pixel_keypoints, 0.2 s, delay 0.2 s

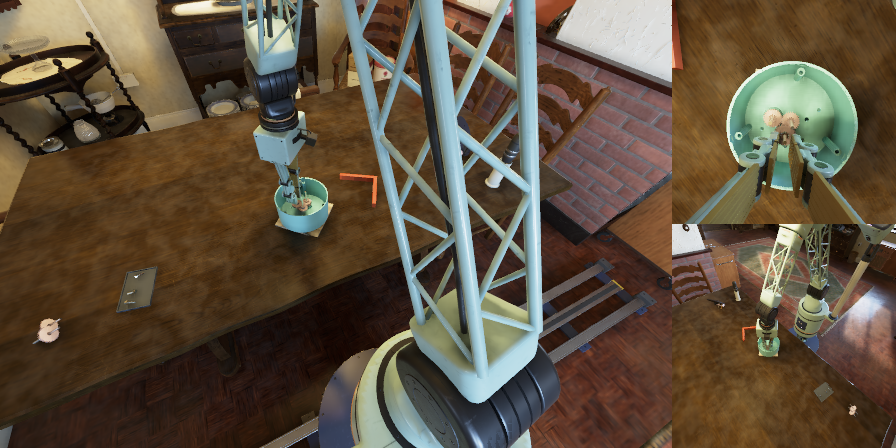R -130 -91 816, 1 62 79, -31 75 -58, 16. Base. Camera 670, 0 -61 -79

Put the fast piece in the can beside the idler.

R450399482458442484453454484
